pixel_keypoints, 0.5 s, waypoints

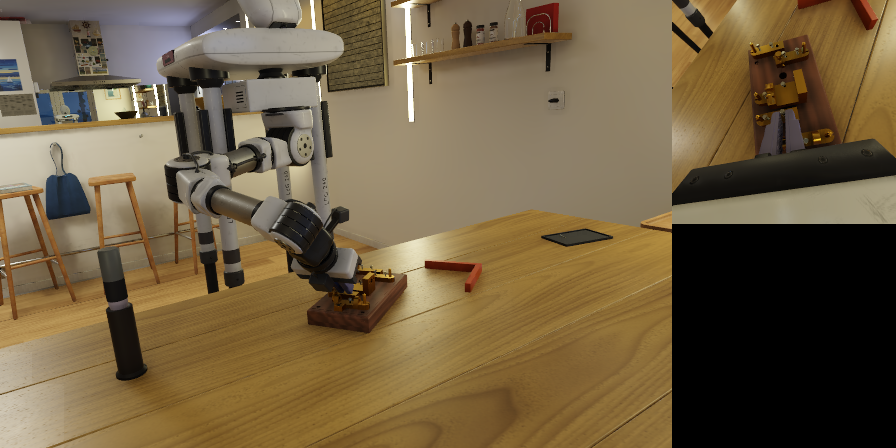R 17 120 926, 35 51 79, 90 4 -43, 6. Base. Camera 399, -7 -97 -24

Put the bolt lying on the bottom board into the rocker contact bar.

R484546499500588500515590498 B500500500
